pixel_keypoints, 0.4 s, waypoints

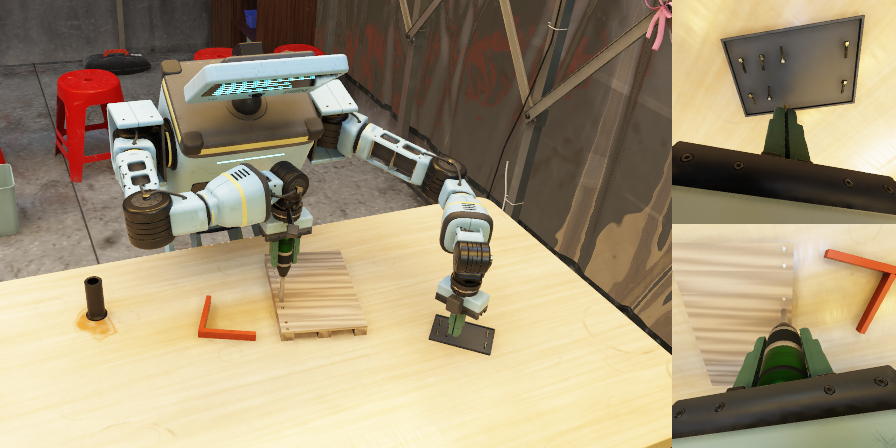R -121 82 1708, -8 84 53, -90 16 -40, 38. L 278 247 1721, -9 84 54, 78 39 -48, 2. Base. Camera 1150, 9 -84 -54

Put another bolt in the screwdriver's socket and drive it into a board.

R450488501452552497443553505 L625595500619658501613654499
